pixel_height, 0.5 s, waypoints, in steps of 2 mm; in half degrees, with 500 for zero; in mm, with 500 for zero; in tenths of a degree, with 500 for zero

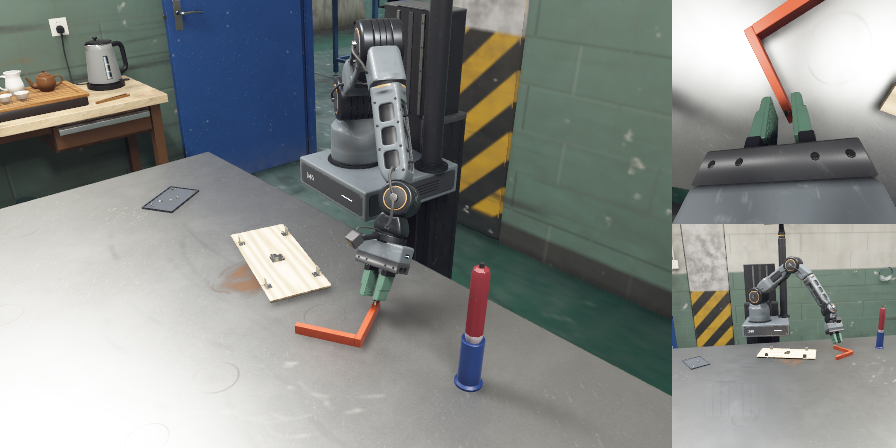R 65 664 968, -28 87 -42, -80 3 59, 20. Base. Camera 1477, -1 47 88, 100 2 0

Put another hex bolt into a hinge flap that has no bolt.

R378291401550502466500 B500500500
